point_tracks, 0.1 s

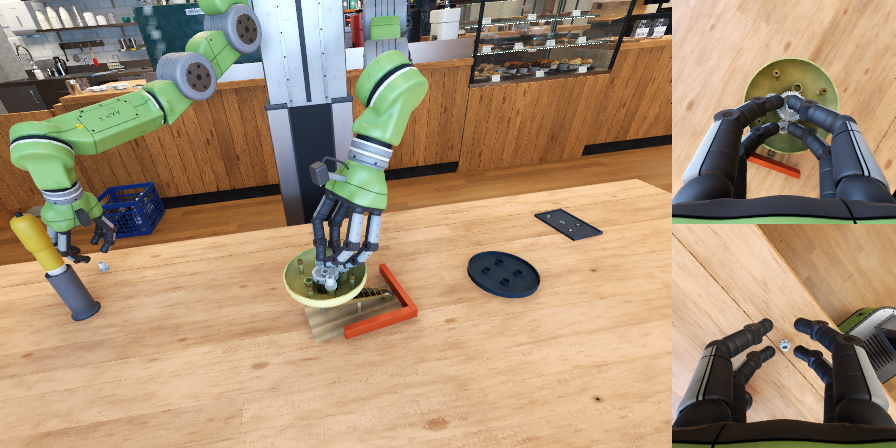R -551 55 705, -19 73 65, 52 -49 70, 23, tips 19 -19 147, 18 19 147, -18 19 146, -18 -19 147. L -2 51 487, -30 92 25, -60 -39 70, 2, tips 18 10 145, 18 -8 144, -18 -12 145, -18 12 145. Base. Camera 437, -7 -84 -53
0: (69.6, 206.3, 0.627)
1: (78.2, 252.8, 0.690)
2: (98.6, 242.5, 0.720)
3: (0.019, -0.019, 0.147)
4: (0.018, 0.019, 0.147)
5: (-0.018, 0.019, 0.146)
6: (-0.018, -0.019, 0.147)
10: (358.8, 182.4, 0.457)
11: (329.7, 252.9, 0.495)
12: (338.4, 259.6, 0.480)
13: (0.018, 0.010, 0.145)
14: (0.018, -0.008, 0.144)
15: (-0.018, -0.012, 0.145)
16: (-0.018, 0.012, 0.145)
base: (0.000, 0.000, 0.000)

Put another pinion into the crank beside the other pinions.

0: (69.6, 206.4, 0.627)
1: (78.2, 252.9, 0.690)
2: (98.6, 242.6, 0.720)
3: (0.019, -0.018, 0.147)
6: (-0.018, -0.018, 0.147)
10: (357.7, 183.2, 0.457)
11: (328.7, 253.7, 0.495)
12: (337.3, 260.5, 0.479)
14: (0.018, -0.009, 0.144)
15: (-0.018, -0.008, 0.144)
16: (-0.018, 0.007, 0.144)
